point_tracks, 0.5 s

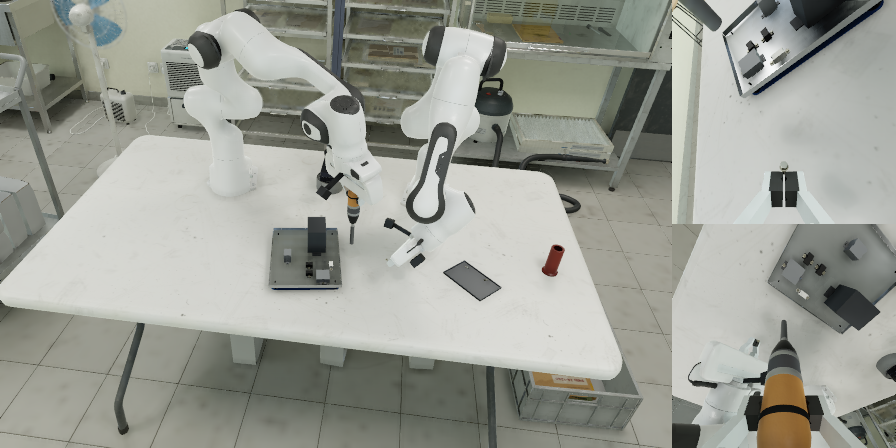R 50 -75 1410, 10 72 68, -59 -50 63, 35. L 164 110 1531, -72 59 36, 33 -17 93, 2. Camera 1075, 4 -80 -60
0: (349.8, 159.1, 1.328)
1: (360.0, 200.0, 1.393)
2: (347.4, 190.5, 1.427)
10: (423.2, 236.6, 1.487)
11: (392.0, 259.8, 1.541)
12: (390.3, 261.5, 1.521)

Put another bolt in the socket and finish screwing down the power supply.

0: (360.9, 159.8, 1.334)
1: (366.5, 197.4, 1.410)
2: (361.8, 193.9, 1.422)
10: (416.7, 239.2, 1.510)
11: (378.5, 253.9, 1.542)
12: (379.3, 257.8, 1.525)
